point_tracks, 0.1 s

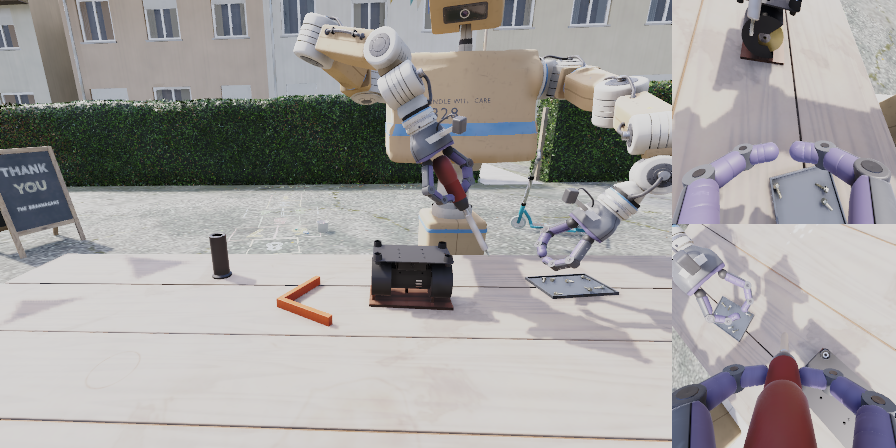R 234 -49 675, 49 87 11, -77 49 -42, 23, tips 0 -21 130, 0 19 130. L 414 73 718, -59 67 45, 9 -50 86, 9, tips 0 13 130, 0 -12 131. Base. Camera 366, -2 -96 -28
0: (429.1, 140.9, 0.661)
1: (464.8, 192.0, 0.684)
2: (450.7, 202.4, 0.666)
3: (0.000, -0.021, 0.130)
4: (0.000, 0.019, 0.130)
10: (594.2, 219.0, 0.663)
11: (536.9, 254.9, 0.730)
12: (542.7, 263.4, 0.705)
13: (0.000, 0.013, 0.130)
14: (0.000, -0.012, 0.131)
base: (0.000, 0.000, 0.000)

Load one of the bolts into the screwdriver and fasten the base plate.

0: (429.3, 130.3, 0.655)
1: (457.8, 187.3, 0.675)
2: (446.7, 193.0, 0.665)
3: (0.000, -0.008, 0.124)
4: (0.000, -0.004, 0.115)
10: (600.8, 209.5, 0.659)
11: (545.2, 245.5, 0.738)
12: (550.8, 254.9, 0.715)
13: (0.000, 0.013, 0.129)
14: (0.000, -0.012, 0.130)
